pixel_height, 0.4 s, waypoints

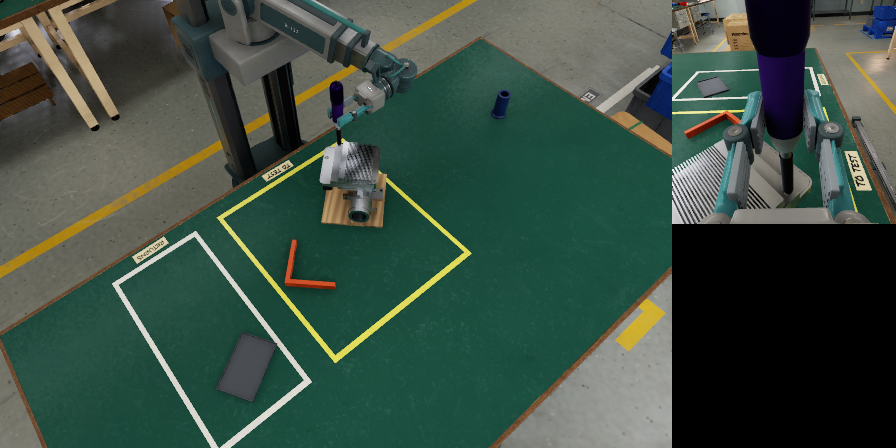R -39 930 939, -78 0 -63, -63 0 78, 28. Base. Camera 1185, -4 84 55, 100 5 0

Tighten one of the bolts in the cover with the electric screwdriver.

R337116251500500500472 B500500500
